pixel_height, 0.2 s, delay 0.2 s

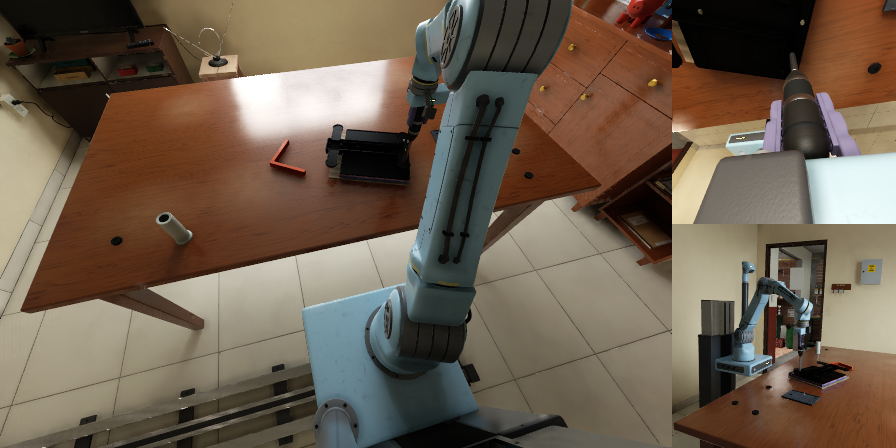R 213 435 620, -1 100 1, 97 1 24, 32. Base. Camera 636, 0 84 54, 100 0 0

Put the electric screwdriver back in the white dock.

R412119202500500498468
